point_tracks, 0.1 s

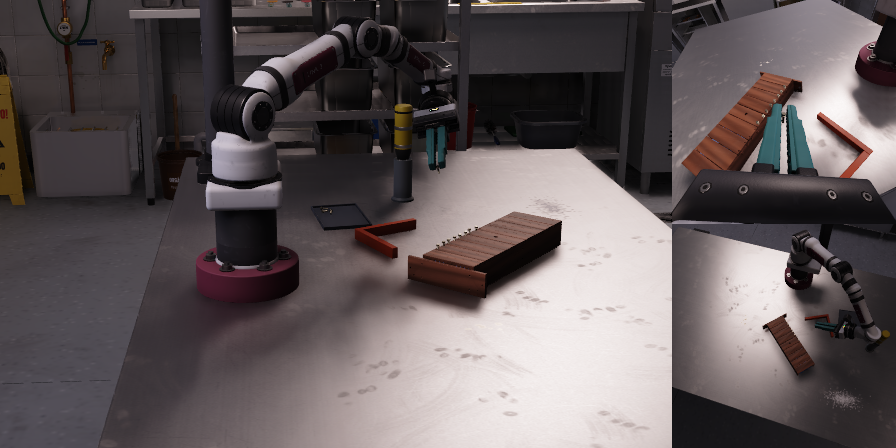R 183 -112 1891, -6 70 -71, -95 17 25, 6. Camera 621, -1 -95 -30
0: (435.6, 119.4, 1.977)
1: (442.9, 159.6, 1.888)
2: (428.9, 162.3, 1.895)

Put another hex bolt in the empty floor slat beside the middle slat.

0: (445.7, 136.9, 1.971)
1: (461.2, 170.1, 1.872)
2: (450.1, 171.7, 1.873)
